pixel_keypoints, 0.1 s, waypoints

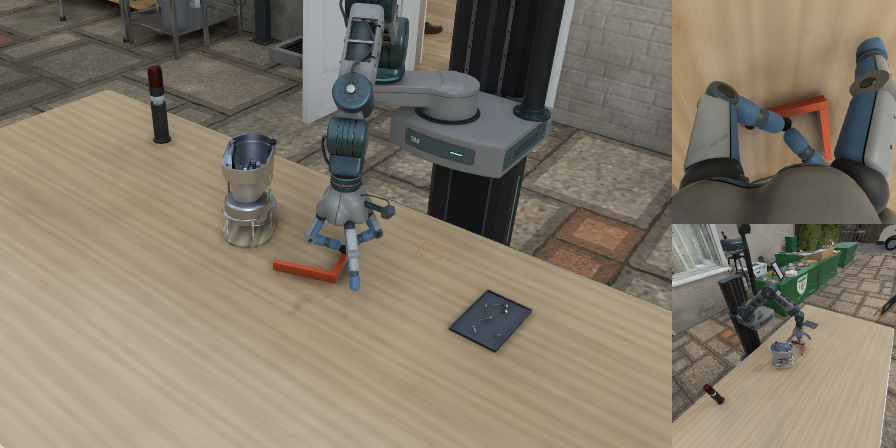R 14 59 1484, -3 84 55, -98 8 -18, 7, tips 0 -13 127, 111 0 148, 0 13 127, -117 0 144. Base. Camera 888, 3 -84 -54

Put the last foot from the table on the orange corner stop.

R507477507510551505500553506t500501500i501500500m500499499r499500500
